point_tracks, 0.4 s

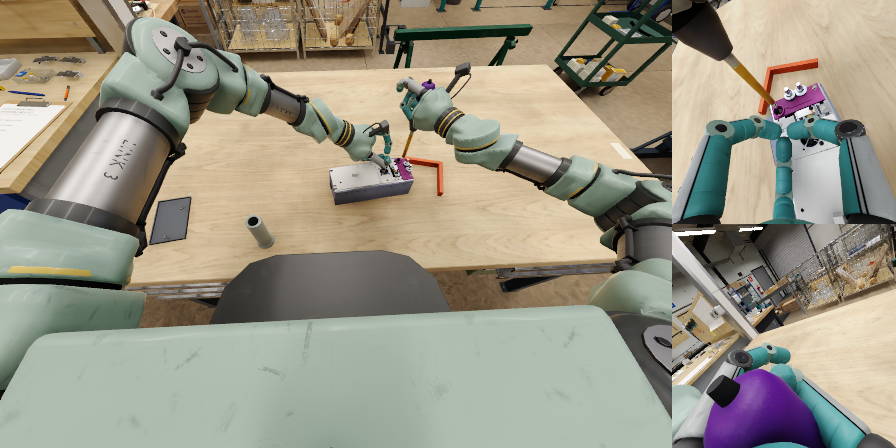R 159 -340 561, -54 -72 43, 39 23 89, 10, tips 0 -1 138, -14 -8 56, 18 -12 85. L 147 -194 645, 79 16 59, 24 81 -53, 8, tips 0 12 132, 10 -6 133, -10 -6 132. Base. Camera 571, 0 -49 -87
0: (433.5, 112.0, 0.510)
1: (397.7, 82.8, 0.548)
2: (399.3, 91.9, 0.575)
3: (0.000, -0.001, 0.138)
4: (-0.014, -0.008, 0.056)
5: (0.018, -0.012, 0.085)
10: (355.1, 139.8, 0.574)
11: (387.7, 158.6, 0.637)
12: (384.3, 152.4, 0.652)
13: (0.000, 0.012, 0.132)
14: (0.010, -0.006, 0.133)
15: (-0.010, -0.006, 0.132)
base: (0.000, 0.000, 0.000)

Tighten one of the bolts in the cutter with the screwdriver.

0: (432.2, 113.8, 0.515)
1: (397.0, 86.5, 0.558)
2: (398.2, 92.5, 0.576)
3: (0.000, 0.002, 0.137)
4: (0.011, 0.012, 0.019)
5: (-0.023, 0.002, 0.021)
10: (355.1, 139.8, 0.574)
11: (387.8, 158.6, 0.637)
12: (384.3, 152.4, 0.652)
15: (-0.009, -0.005, 0.132)
